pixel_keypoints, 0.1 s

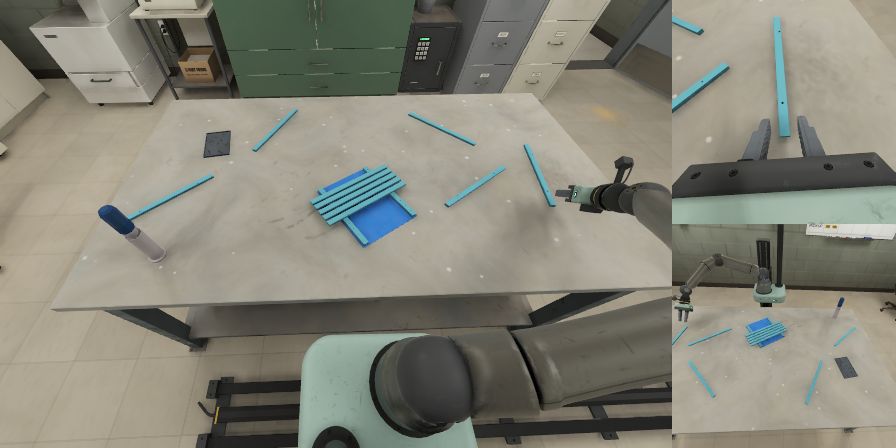R 709 -92 801, 10 -17 98, 99 11 -9, 34. Base. Camera 670, 0 -57 -82

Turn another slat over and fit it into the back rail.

R757465527
